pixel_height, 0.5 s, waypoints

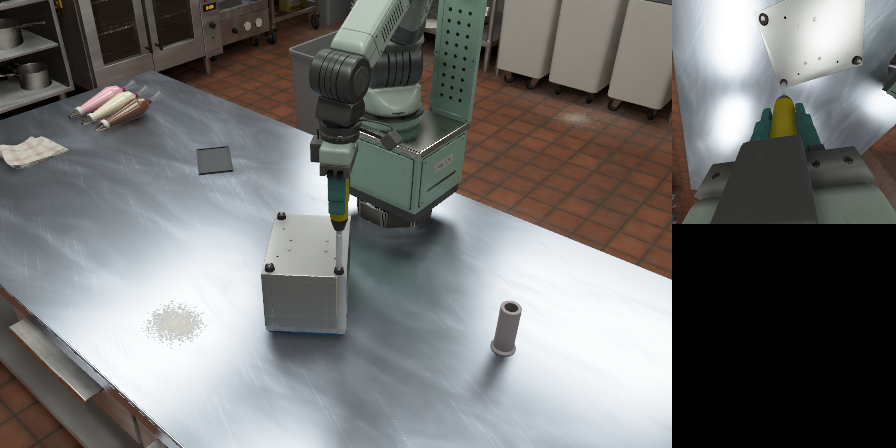R 6 584 922, 0 100 0, 17 0 98, 32. Camera 892, 0 57 82, 100 0 0

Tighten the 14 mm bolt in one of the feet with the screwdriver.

R338202303500500500468
